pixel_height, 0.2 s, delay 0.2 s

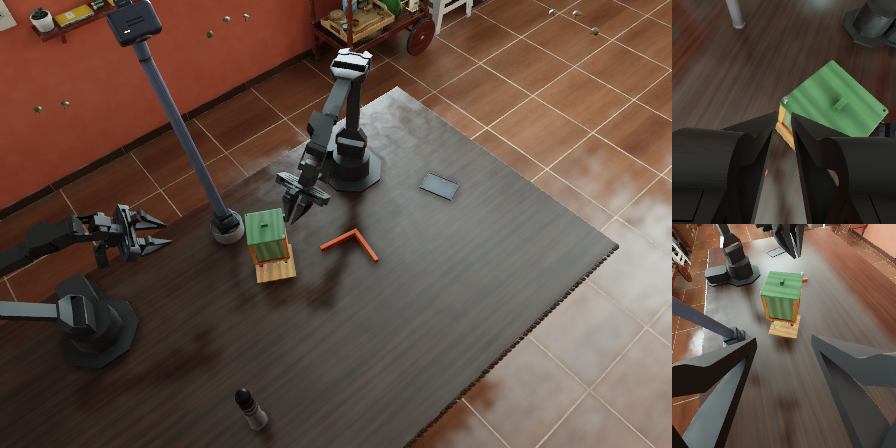R -452 993 671, 71 63 33, 42 -1 -91, 50. L -152 1071 767, -37 78 -51, -83 -4 55, 13. Camera 1317, -3 82 57, 100 3 0

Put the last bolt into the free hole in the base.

R163234323500500500501 L292215249500501500500
